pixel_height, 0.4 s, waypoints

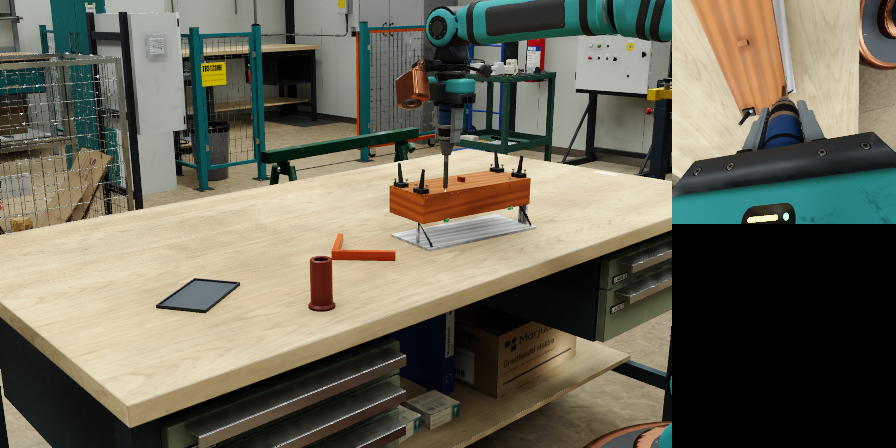R 232 268 1670, -2 100 -1, 56 0 -83, 37. Camera 505, 0 26 96, 100 2 0

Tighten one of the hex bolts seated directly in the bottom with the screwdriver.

R447137233500499500490
